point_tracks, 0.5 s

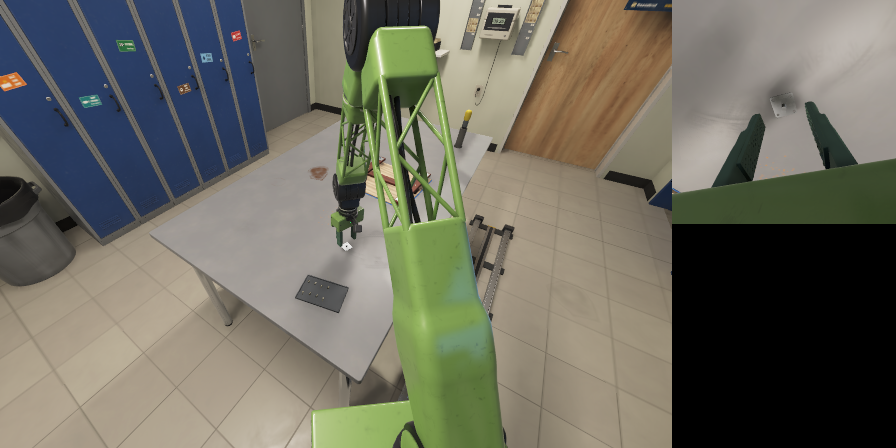R 40 62 1001, 0 75 66, -80 40 -44, 53. Base. Head -5 42. Camera 748, 0 -74 -67
0: (346.6, 214.9, 0.921)
1: (353.3, 235.6, 1.017)
2: (337.8, 244.0, 0.984)
base: (0.000, 0.000, 0.000)
head: (-0.089, 0.733)

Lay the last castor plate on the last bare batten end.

0: (347.1, 221.9, 0.938)
1: (349.3, 244.1, 1.024)
2: (343.1, 247.5, 1.011)
head: (-0.086, 0.734)
